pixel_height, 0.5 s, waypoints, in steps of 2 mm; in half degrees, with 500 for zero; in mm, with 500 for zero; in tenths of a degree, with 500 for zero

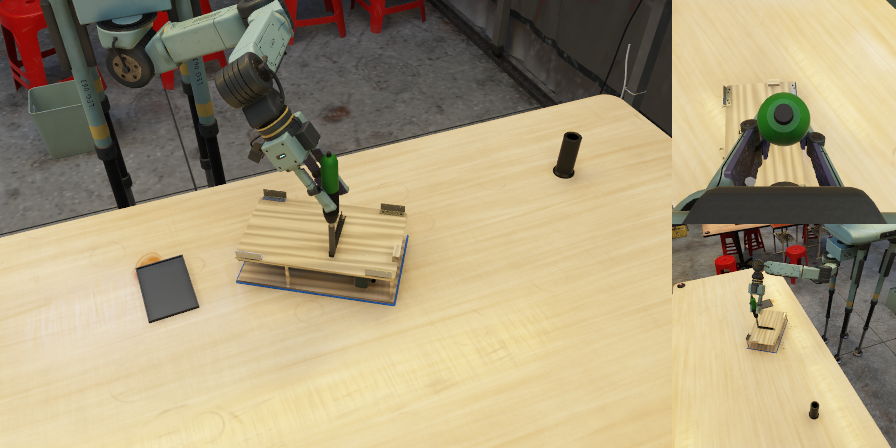R -31 736 864, 52 84 -16, -28 -1 -96, 30. Base. Camera 1713, -2 68 73, 100 3 0

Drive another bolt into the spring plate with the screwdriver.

R329194488501471500471 B500500500
